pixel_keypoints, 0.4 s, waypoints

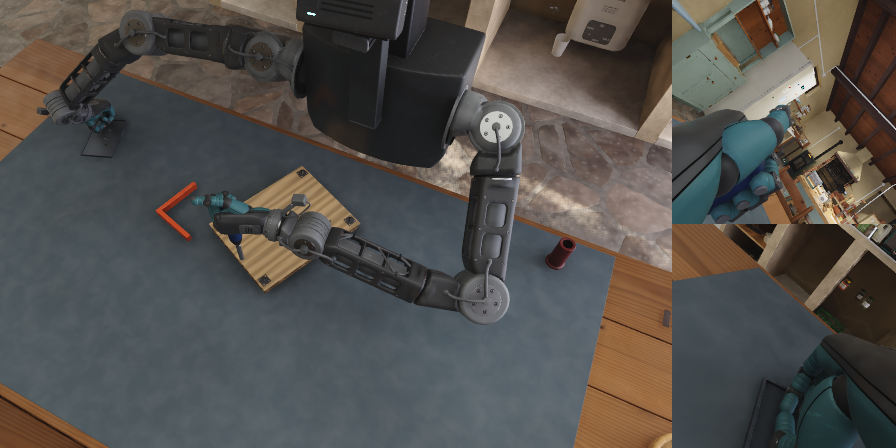R -712 -298 1589, 1 52 86, 25 -83 50, 0, tips 18 39 106, 19 52 108, 6 43 74, -10 40 66. L -248 -75 1034, -59 -71 38, 81 -47 36, 0, tips 55 -100 78, 22 -33 65, 5 -33 69, -11 -30 65. Base. Camera 1172, 0 -54 -84

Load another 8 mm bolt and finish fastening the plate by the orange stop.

R253314501268360499272350502t500501498i501496498m500500495r500500496 L407507499381439500372446500t500500500i500498497m500496495r500498496 B500500500
